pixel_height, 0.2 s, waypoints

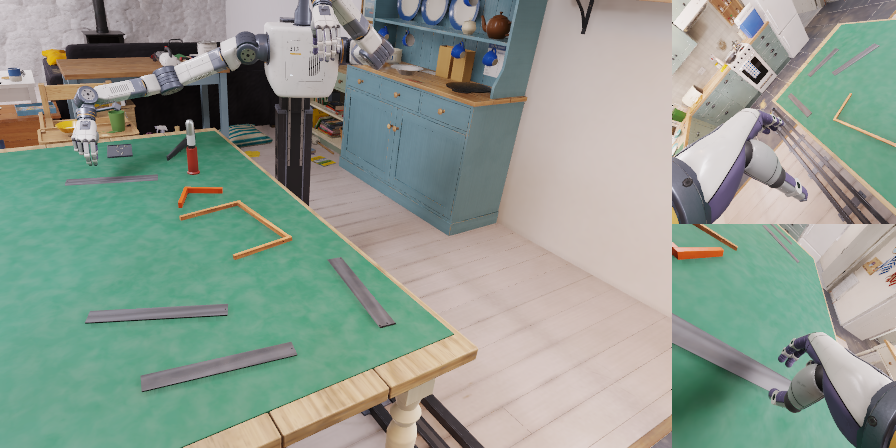R -829 654 1644, 0 100 -3, 26 -3 -97, 43, tips 15 18 124, 23 76 125, 6 76 125, -10 40 66, -22 39 59. L -37 228 1546, 0 100 0, -24 0 97, 96, tips 15 12 123, 21 -106 124, 4 -106 125, -13 -107 122, -28 -104 102. Base. Camera 733, 3 46 89, 100 -6 0

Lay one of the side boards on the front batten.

R093159079499501499501t499500500i500500500m500500500r500499499l501500499 L318053504500500500500 B488496512
